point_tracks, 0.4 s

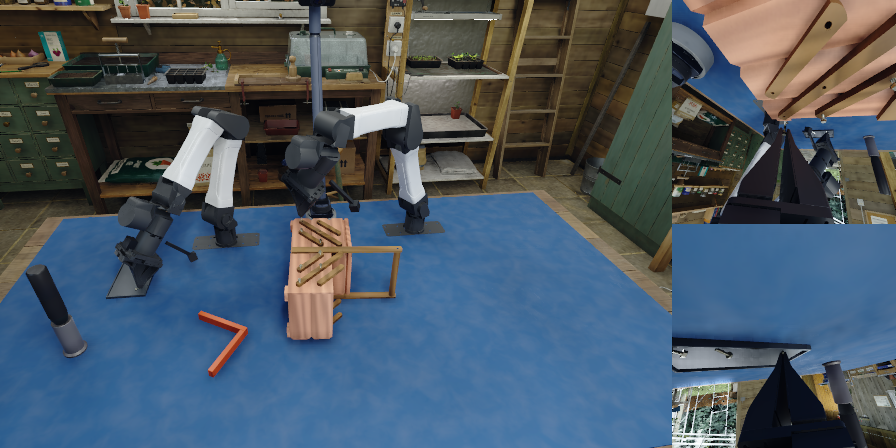R -509 156 1061, -50 86 3, 67 42 -61, 1. L -86 -29 1047, -54 55 63, -39 50 -77, 6. Camera 744, 2 -83 -55
0: (162.8, 243.2, 1.057)
1: (138.8, 280.6, 1.067)
2: (142.0, 284.8, 1.054)
10: (326.3, 183.1, 0.972)
11: (299.4, 214.1, 1.037)
12: (304.0, 209.3, 1.057)

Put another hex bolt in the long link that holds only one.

0: (162.8, 243.2, 1.057)
1: (139.0, 280.8, 1.067)
2: (141.9, 284.7, 1.055)
10: (326.7, 184.9, 0.975)
11: (301.1, 215.2, 1.045)
12: (304.6, 211.4, 1.060)
